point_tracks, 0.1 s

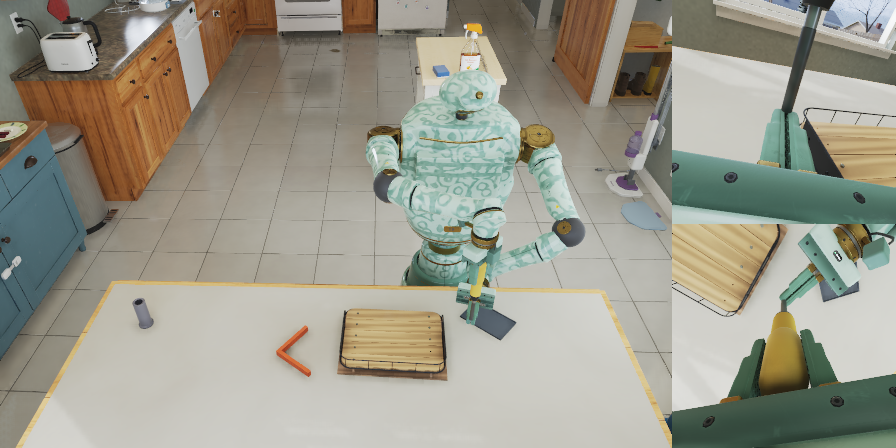R 386 143 1464, 4 80 60, 75 -42 51, 34. L 395 279 1580, -33 62 -71, -94 -17 28, 2. Base. Camera 1305, -4 -80 -60
0: (482.6, 241.0, 1.392)
1: (471.0, 280.2, 1.450)
2: (483.3, 270.9, 1.478)
10: (475.9, 289.3, 1.665)
11: (466.2, 317.6, 1.583)
12: (473.8, 319.3, 1.576)
base: (0.000, 0.000, 0.000)

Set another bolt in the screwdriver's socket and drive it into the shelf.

0: (482.5, 241.5, 1.393)
1: (474.7, 277.6, 1.460)
2: (479.3, 274.1, 1.471)
10: (475.9, 289.2, 1.665)
11: (466.1, 317.2, 1.582)
12: (474.0, 319.0, 1.576)
